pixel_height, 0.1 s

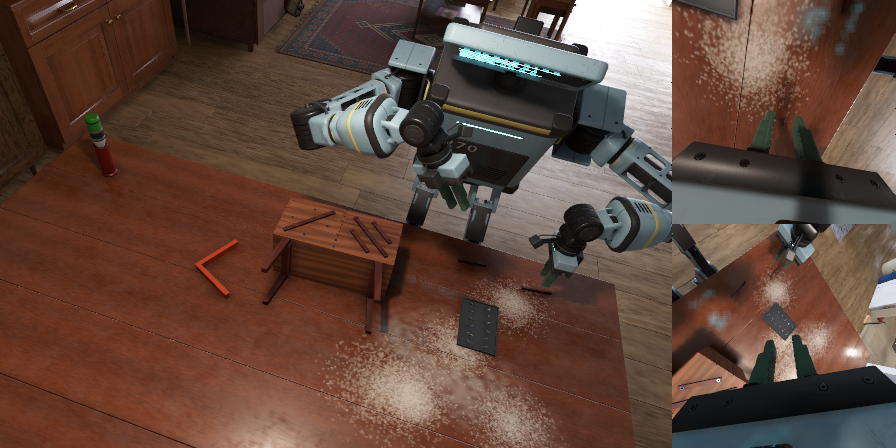R 332 689 737, 55 81 -19, 55 -52 -65, 24. L 652 953 755, 0 100 -2, 25 2 97, 26. Base. Camera 1019, 7 73 69, 100 -9 0

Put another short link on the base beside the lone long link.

R450196342480477496500 L541279050501490499500
